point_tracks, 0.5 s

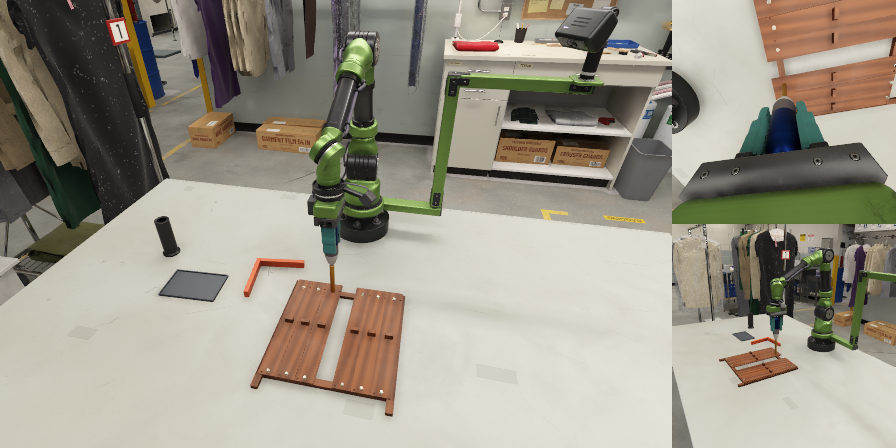R -9 43 880, 4 84 54, -21 54 -82, 34. Camera 691, -2 -83 -56
0: (328.5, 195.5, 0.815)
1: (333.4, 235.1, 0.902)
2: (328.1, 248.7, 0.858)

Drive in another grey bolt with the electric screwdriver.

0: (328.6, 197.9, 0.819)
1: (333.1, 237.8, 0.903)
2: (328.8, 249.1, 0.868)
